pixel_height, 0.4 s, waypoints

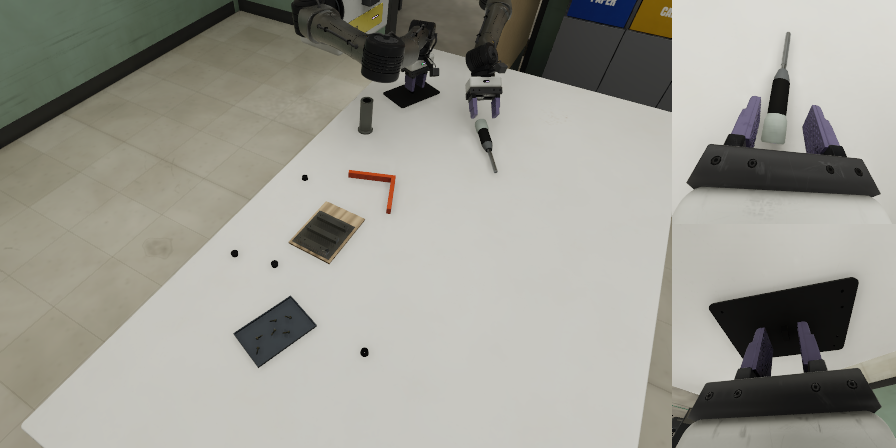R 264 820 1370, 1 100 0, -83 0 -55, 34. L 445 789 1158, 1 57 -82, -100 0 -2, 54. Base. Camera 865, 0 74 67, 100 0 0

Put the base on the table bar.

R413089022501500501492 L484112076500500500500 B500500500
